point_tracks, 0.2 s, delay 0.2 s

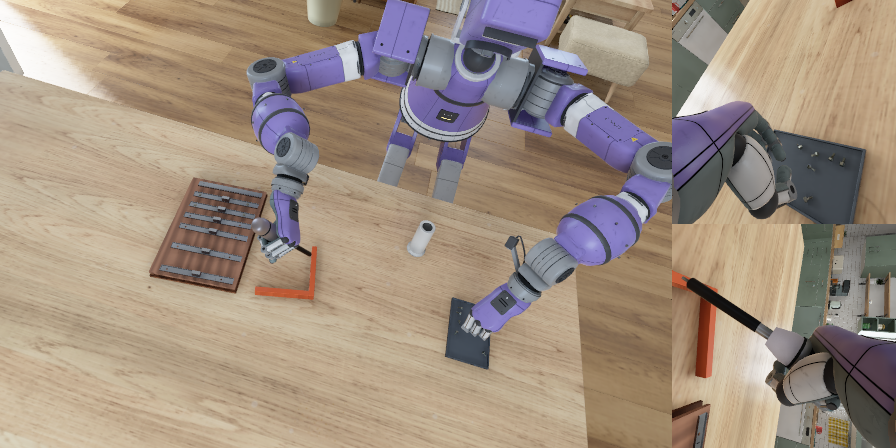R -157 66 874, -73 66 17, 55 72 -42, 0, tips 36 64 102, 20 37 69, 6 36 69, -9 32 64. L 314 220 953, 3 57 82, 84 -46 29, 1, tips 18 -35 106, 18 -59 108, 6 -44 74, -10 -40 66. Base. Camera 902, 13 -58 -81
0: (299.7, 216.3, 0.853)
1: (254.7, 252.1, 0.878)
2: (259.4, 259.5, 0.870)
3: (0.036, 0.064, 0.102)
4: (0.020, 0.037, 0.069)
5: (0.006, 0.036, 0.069)
6: (-0.009, 0.032, 0.064)
10: (492.6, 299.9, 0.854)
11: (481.4, 320.5, 0.956)
12: (474.3, 325.6, 0.950)
13: (0.018, -0.035, 0.106)
14: (0.018, -0.059, 0.108)
15: (0.006, -0.044, 0.074)
16: (-0.010, -0.040, 0.066)
base: (0.000, 0.000, 0.000)

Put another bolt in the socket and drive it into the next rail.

0: (282.5, 194.6, 0.876)
1: (227.7, 214.0, 0.886)
2: (229.7, 222.0, 0.877)
3: (0.035, 0.066, 0.101)
4: (0.021, 0.045, 0.056)
5: (0.006, 0.043, 0.058)
6: (-0.010, 0.042, 0.056)
10: (512.9, 314.2, 0.864)
11: (494.7, 330.8, 0.969)
12: (489.5, 337.4, 0.960)
13: (0.018, -0.035, 0.107)
14: (0.018, -0.058, 0.108)
16: (-0.010, -0.041, 0.065)
